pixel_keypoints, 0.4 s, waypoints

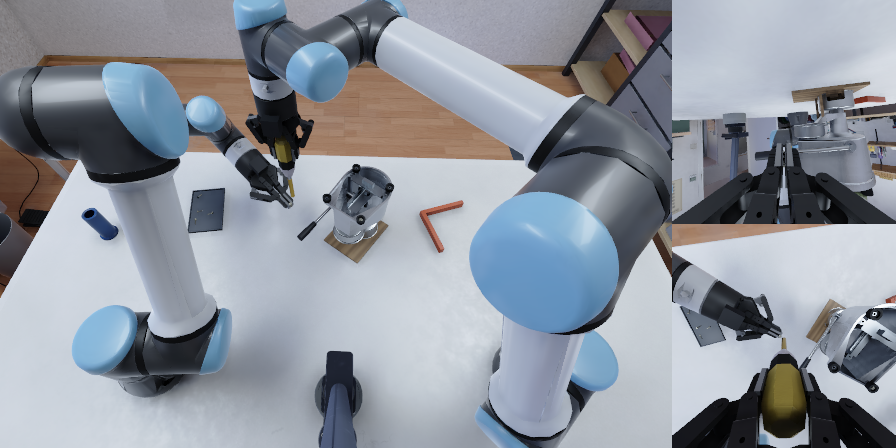R -109 -158 748, 1 55 83, 99 12 -9, 34. L -134 -64 924, 69 73 -5, 70 -64 30, 2. Camera 850, 0 -53 -85

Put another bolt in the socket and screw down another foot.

R439315499438386498458388499 L421415506453459500449464502
